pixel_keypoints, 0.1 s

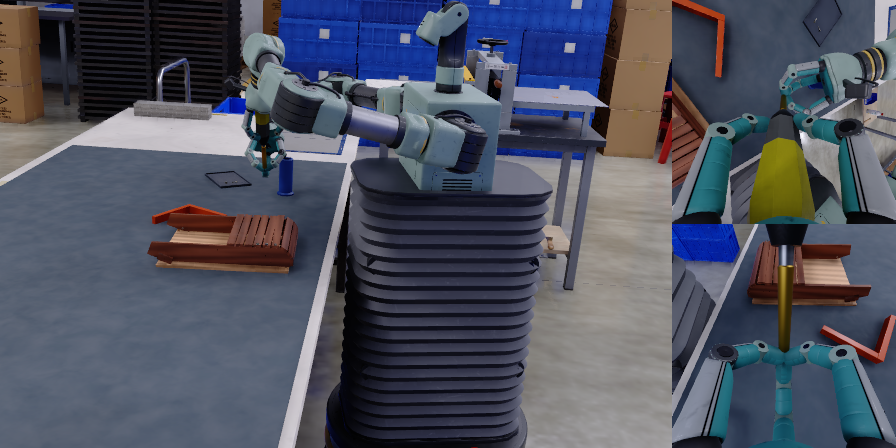R -186 -138 2002, -2 81 -59, -89 26 38, 0, tips 0 -7 132, 5 5 132, -8 4 132. L -180 -230 1906, -8 66 75, -13 -75 65, 26, tips 0 20 144, 15 -16 144, -20 -5 144. Base. Camera 652, 5 -94 -33

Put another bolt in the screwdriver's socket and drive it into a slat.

R431368499432417498425420498t500506496i492494492m512494492 L427305500426355498428368503t502478488i469524474m529509482 B500500500
